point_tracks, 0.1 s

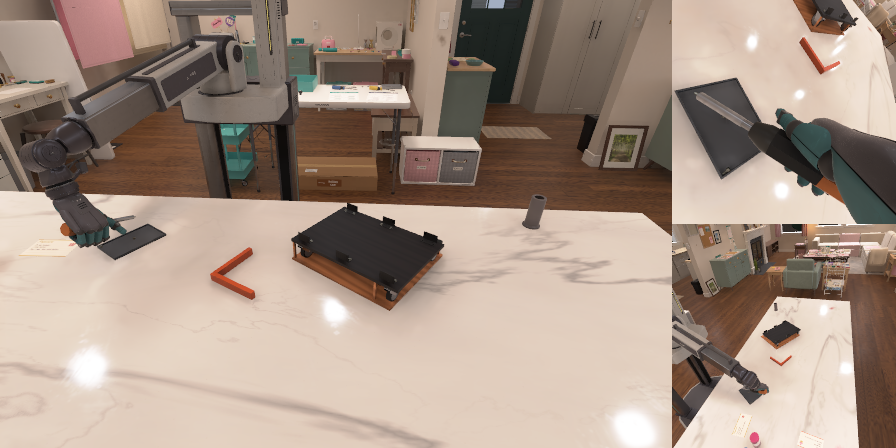R -616 49 923, -36 78 51, 89 45 -5, 0, tips 65 96 79, 21 41 86, 5 33 79, -11 31 73, -28 39 72. Base. Camera 573, -1 -86 -52
0: (90.4, 203.9, 0.862)
1: (85.8, 240.8, 0.923)
2: (92.6, 244.4, 0.922)
3: (0.065, 0.096, 0.079)
4: (0.021, 0.041, 0.086)
5: (0.005, 0.033, 0.079)
6: (-0.011, 0.031, 0.073)
7: (-0.028, 0.039, 0.072)
base: (0.000, 0.000, 0.000)

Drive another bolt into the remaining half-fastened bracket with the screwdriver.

0: (86.4, 192.3, 0.846)
1: (82.1, 230.6, 0.907)
2: (89.1, 234.3, 0.906)
3: (0.064, 0.095, 0.080)
4: (0.021, 0.039, 0.081)
5: (0.005, 0.033, 0.071)
6: (-0.011, 0.031, 0.068)
7: (-0.028, 0.038, 0.069)
